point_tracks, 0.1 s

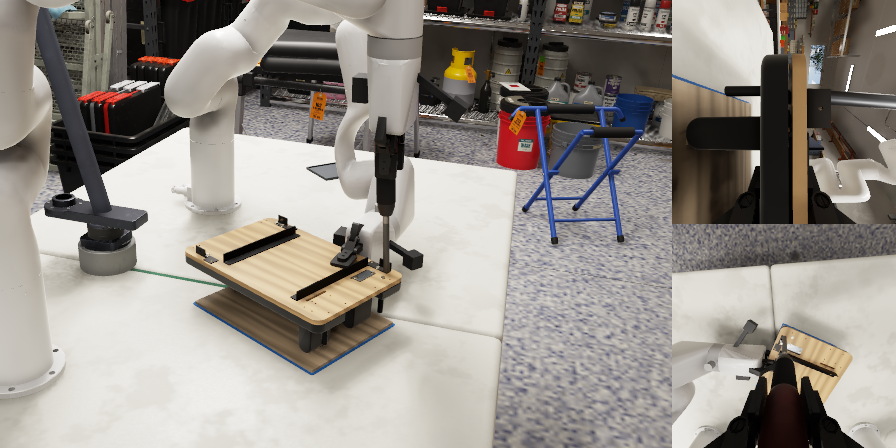R 79 -98 1030, -1 91 42, -32 39 -86, 34. L 13 72 1142, -39 37 -84, 4 -91 -41, 24. Camera 610, 5 -91 -40
0: (392.2, 75.3, 0.980)
1: (393.4, 151.1, 1.054)
2: (384.1, 162.5, 1.007)
10: (369.0, 238.9, 1.244)
11: (343.8, 255.3, 1.133)
12: (342.5, 279.2, 1.151)

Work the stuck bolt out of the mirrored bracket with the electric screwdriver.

0: (393.4, 77.0, 0.975)
1: (389.9, 156.0, 1.036)
2: (388.6, 160.7, 1.018)
10: (366.4, 240.1, 1.242)
11: (340.9, 265.9, 1.138)
12: (340.4, 276.6, 1.147)
